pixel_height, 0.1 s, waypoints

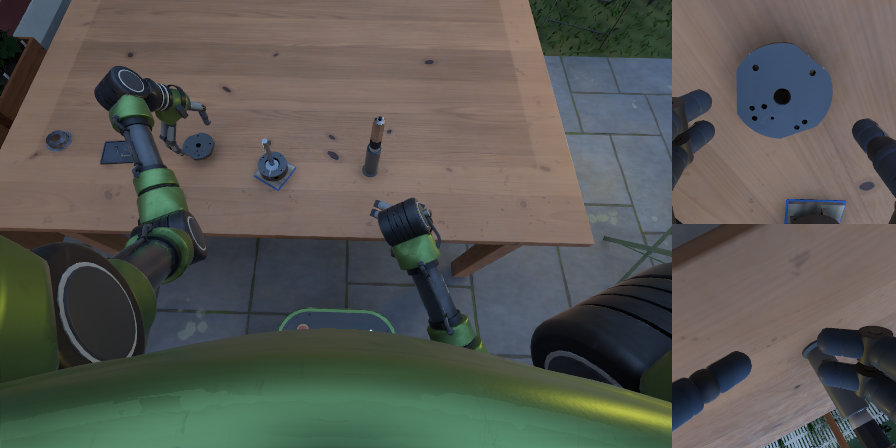R 141 753 320, -21 82 54, -91 -36 19, 40, tips 0 -29 129, 12 28 130, -12 28 131. L -397 740 551, 1 100 1, 57 -1 82, 96, tips 0 57 145, 12 -56 146, -12 -56 147. Base. Camera 825, 0 93 36, 100 0 0

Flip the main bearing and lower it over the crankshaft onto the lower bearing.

R390212072500500500499t500500500i500499500m500499500 L193137070500500500501t500500500i500500500m500499500 B500501500
